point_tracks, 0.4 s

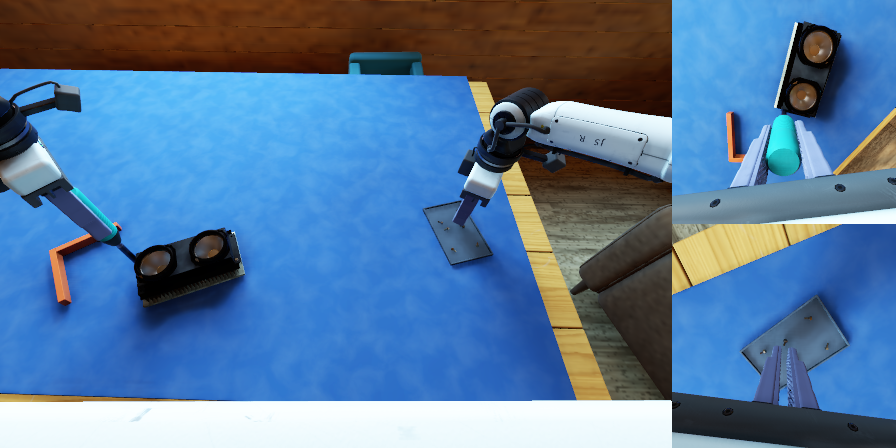R 267 -17 692, 0 56 83, -50 72 -48, 9. L -390 -1 525, 1 57 82, 69 59 -42, 33. Base. Head 0 56. Camera 602, 0 -56 -83
0: (482.0, 176.8, 0.593)
1: (462.7, 210.0, 0.699)
2: (458.3, 219.7, 0.685)
10: (37.0, 169.4, 0.426)
11: (99.9, 232.0, 0.513)
12: (87.2, 212.6, 0.536)
base: (0.000, 0.000, 0.000)
head: (-0.002, 0.977)

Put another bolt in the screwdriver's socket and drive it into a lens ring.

0: (482.0, 176.8, 0.592)
1: (462.8, 209.9, 0.699)
2: (458.3, 219.8, 0.685)
10: (36.1, 171.1, 0.424)
11: (95.3, 227.1, 0.519)
12: (90.4, 219.5, 0.527)
